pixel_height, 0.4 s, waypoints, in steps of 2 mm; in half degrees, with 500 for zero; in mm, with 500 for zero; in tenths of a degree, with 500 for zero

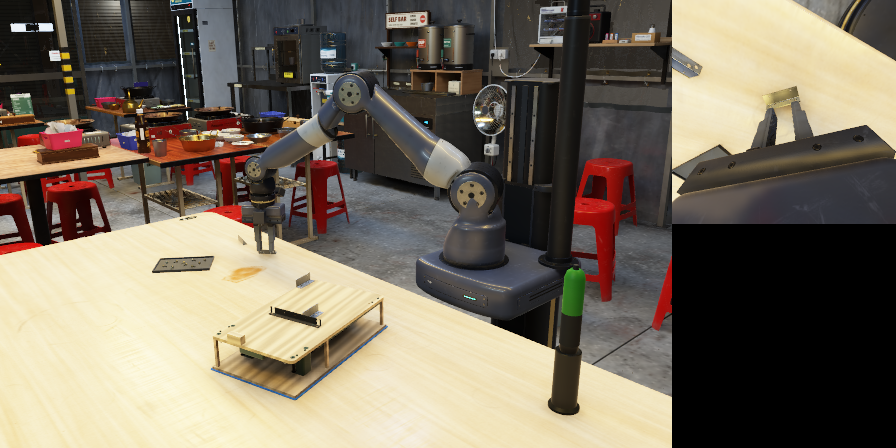R -210 547 1611, -1 100 0, 98 1 -19, 24. Base. Camera 1332, -1 29 96, 100 3 0

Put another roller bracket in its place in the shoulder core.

R264249389500500500501
